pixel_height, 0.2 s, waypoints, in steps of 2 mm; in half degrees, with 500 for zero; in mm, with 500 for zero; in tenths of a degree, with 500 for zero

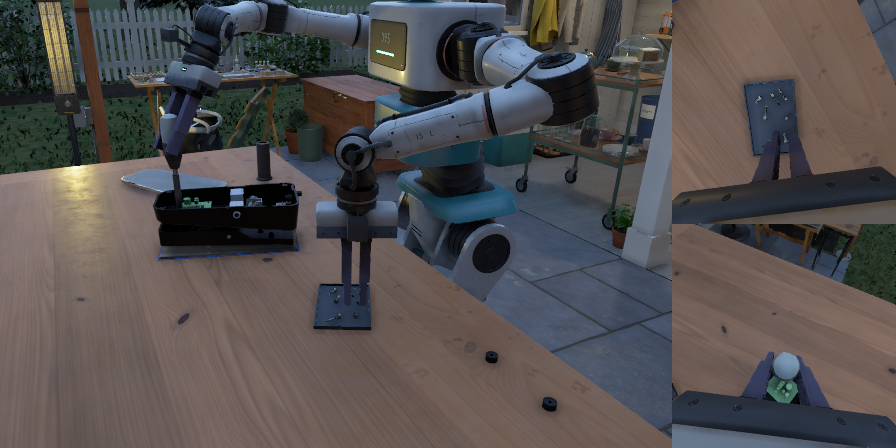R -336 287 1098, -36 87 -34, -68 0 74, 37. L 32 485 848, 0 100 0, 100 0 2, 14. Base. Camera 1282, 0 38 92, 100 0 0

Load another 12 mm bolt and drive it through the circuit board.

R166147496500500500490 L354296398 B500500500
